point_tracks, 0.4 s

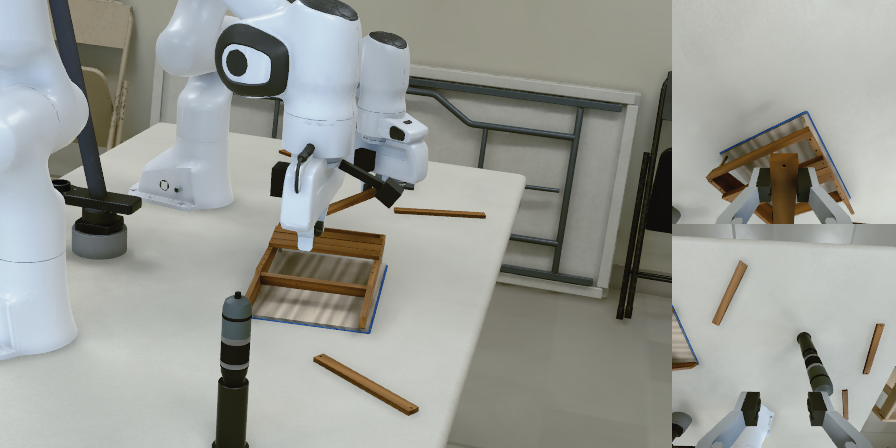R -30 10 1329, -8 94 35, -21 32 -92, 40. L 72 -67 1989, -7 93 35, 80 26 -54, 20. Camera 751, 8 -94 -34
0: (317.5, 138.6, 1.287)
1: (316.0, 223.4, 1.357)
2: (304.9, 239.3, 1.301)
10: (379.1, 124.9, 1.947)
11: (382.1, 189.7, 1.978)
12: (364.8, 184.4, 1.999)

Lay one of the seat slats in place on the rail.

0: (269.6, 153.9, 1.209)
1: (270.2, 243.3, 1.278)
2: (257.2, 261.0, 1.222)
10: (377.9, 135.2, 1.878)
11: (374.7, 201.2, 1.911)
12: (369.7, 197.7, 1.928)
